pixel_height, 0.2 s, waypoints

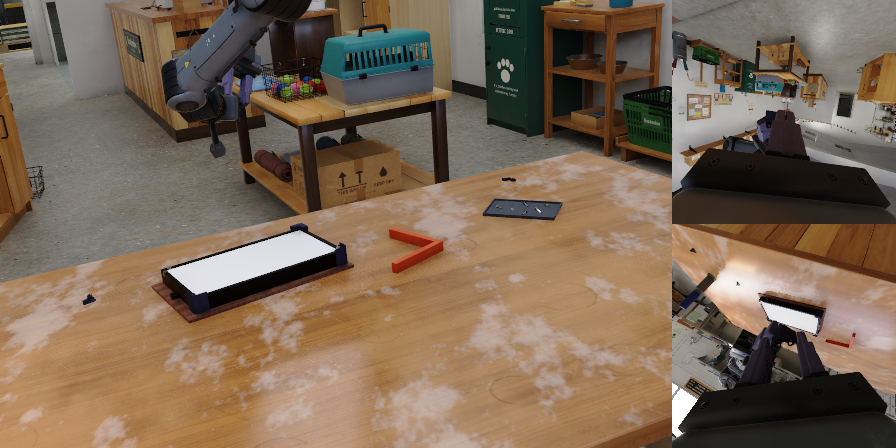R -250 310 1690, -7 67 -73, 73 53 42, 36. L -267 336 1649, 8 32 94, -99 -6 11, 0. Base. Camera 583, -3 35 94, 100 10 0

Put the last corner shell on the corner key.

R234096273500500500497 L226113247500500500502 B500502508
